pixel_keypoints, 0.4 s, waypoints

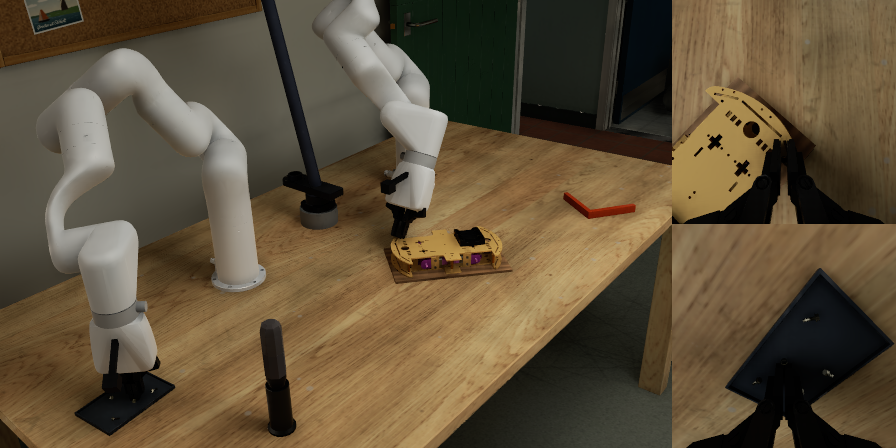R -360 287 1264, 6 88 46, -100 7 -1, 2. L 152 7 1668, -27 96 6, -73 -25 63, 6. Camera 815, -6 -90 -44

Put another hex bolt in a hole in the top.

R287625491305708491296710491 L577430500557500503570506497
